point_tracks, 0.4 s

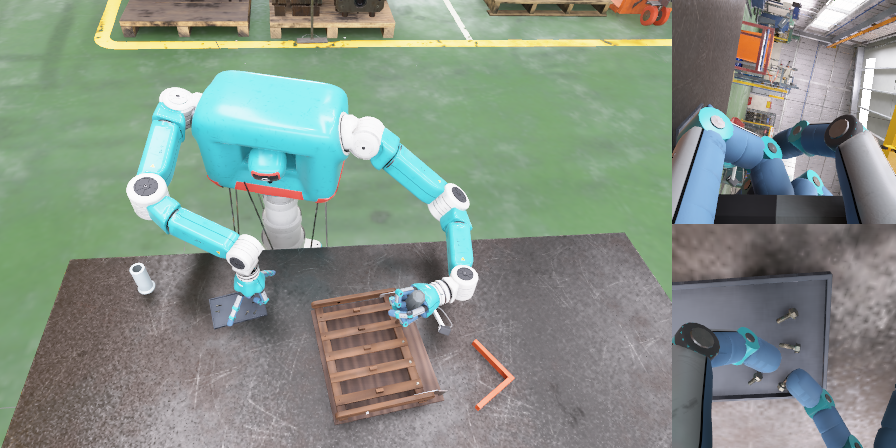R -234 211 1231, -5 66 75, 86 41 -30, 10, tips 0 -12 111, 96 0 108, 0 12 111, -96 0 109. L 128 214 1044, -90 30 -31, 39 25 -89, 0, tips 0 -1 113, 6 0 78, 0 -11 77, -8 0 77. Base. Camera 1105, 4 -65 -76
0: (247.4, 273.7, 1.141)
1: (247.4, 295.6, 1.236)
2: (256.1, 300.6, 1.227)
3: (0.000, -0.012, 0.111)
4: (0.096, 0.000, 0.108)
5: (0.000, 0.012, 0.111)
6: (-0.096, 0.000, 0.109)
10: (430.7, 294.8, 1.081)
11: (390.9, 314.4, 1.035)
12: (386.8, 310.8, 1.053)
13: (0.000, -0.001, 0.113)
14: (0.006, 0.000, 0.078)
15: (0.000, -0.011, 0.077)
16: (-0.008, 0.000, 0.077)
base: (0.000, 0.000, 0.000)

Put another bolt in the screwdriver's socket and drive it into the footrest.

0: (247.4, 273.8, 1.141)
1: (247.4, 295.7, 1.236)
2: (256.1, 300.7, 1.227)
4: (0.097, 0.000, 0.109)
10: (435.4, 299.8, 1.067)
11: (395.3, 320.5, 1.022)
12: (390.8, 315.8, 1.039)
14: (0.020, 0.000, 0.017)
15: (0.002, -0.023, 0.017)
16: (-0.021, -0.002, 0.017)
